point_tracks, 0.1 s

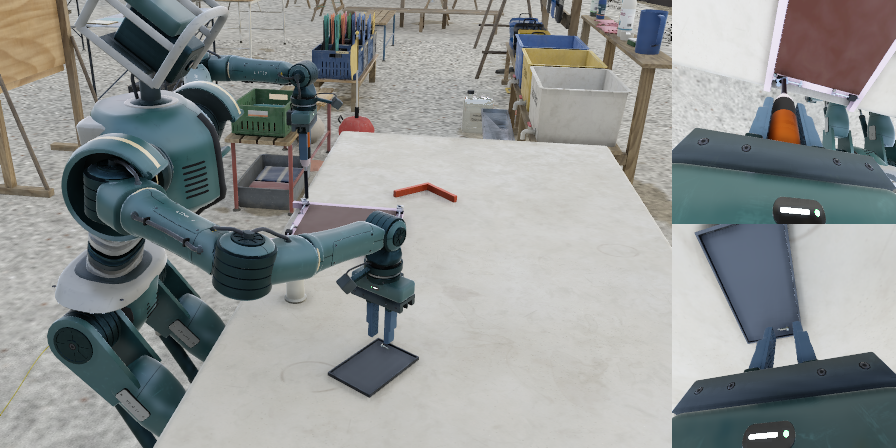R 84 202 1255, 0 91 41, -77 -26 58, 25. L -82 -189 1788, 0 91 41, -15 40 -90, 30. Base. Camera 738, 1 -91 -41
0: (382.0, 275.0, 1.206)
1: (389.9, 336.1, 1.242)
2: (370.3, 327.3, 1.269)
10: (303.3, 107.5, 1.739)
11: (302.4, 154.9, 1.765)
12: (306.1, 149.0, 1.810)
base: (0.000, 0.000, 0.000)

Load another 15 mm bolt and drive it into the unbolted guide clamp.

0: (382.0, 274.9, 1.206)
1: (390.0, 336.0, 1.242)
2: (370.4, 327.3, 1.269)
10: (304.2, 107.6, 1.738)
11: (304.2, 153.3, 1.778)
12: (305.7, 150.9, 1.796)
